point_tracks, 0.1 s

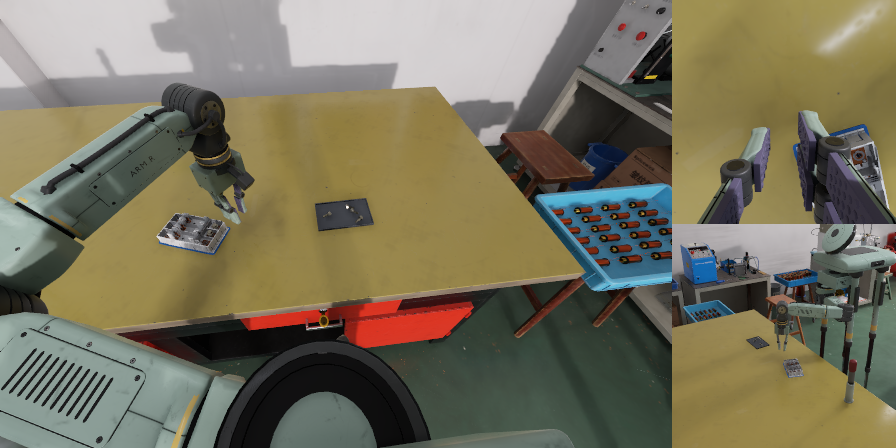R -234 -33 621, -2 62 78, -53 66 -54, 21. Base. Camera 546, 0 -63 -77
0: (218.6, 169.0, 0.527)
1: (241.3, 203.8, 0.632)
2: (228.7, 214.7, 0.610)
base: (0.000, 0.000, 0.000)

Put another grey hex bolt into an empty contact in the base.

0: (236.6, 167.6, 0.535)
1: (258.2, 202.9, 0.637)
2: (242.7, 210.8, 0.622)
